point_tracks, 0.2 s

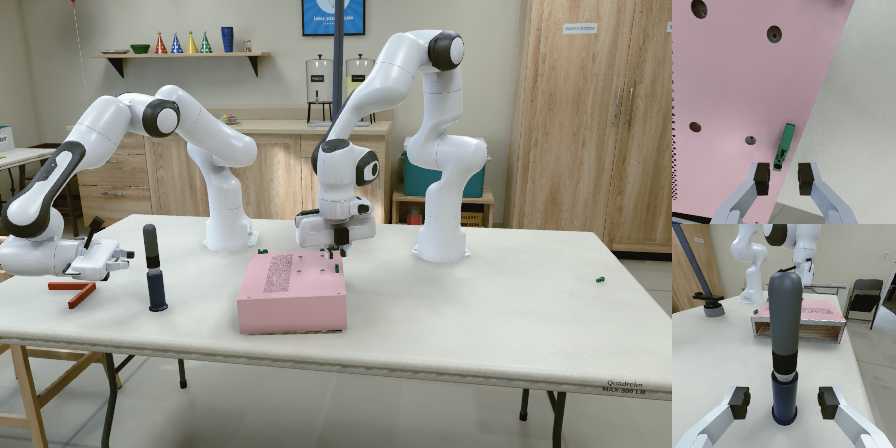R -525 89 1366, 98 2 18, 16 29 -94, 59. L 2 73 1378, 1 92 39, 95 -13 28, 24. Camera 617, -1 -96 -29
0: (74.4, 258.1, 1.345)
1: (128.6, 253.3, 1.404)
2: (122.3, 264.3, 1.329)
10: (335.2, 207.8, 1.331)
11: (343.9, 250.7, 1.384)
12: (327.3, 253.2, 1.372)

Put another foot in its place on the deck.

0: (74.4, 258.0, 1.345)
1: (128.6, 253.2, 1.403)
2: (122.3, 264.2, 1.329)
10: (334.7, 208.4, 1.339)
11: (344.1, 252.6, 1.383)
12: (327.0, 254.1, 1.376)
